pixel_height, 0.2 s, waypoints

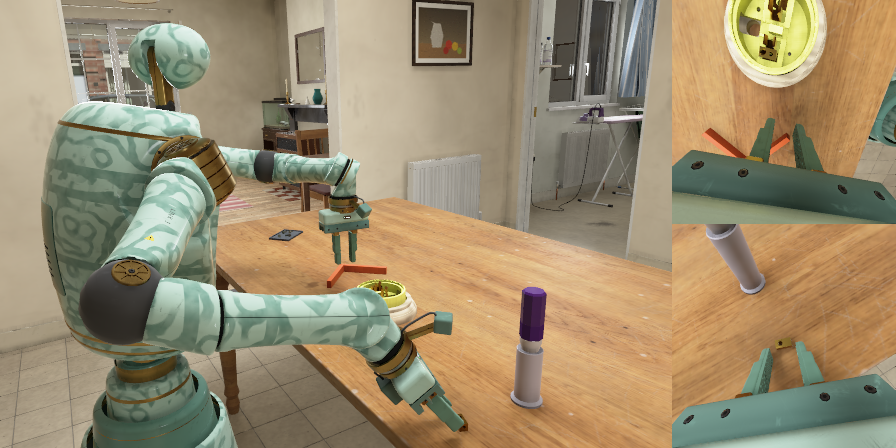R 147 458 620, 61 79 10, 18 0 -98, 33. L 8 388 1122, 0 100 0, -94 0 -34, 27. Base. Camera 486, -1 26 97, 100 4 0

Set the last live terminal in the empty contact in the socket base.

R451414020500500500500 L344257098 B500500500
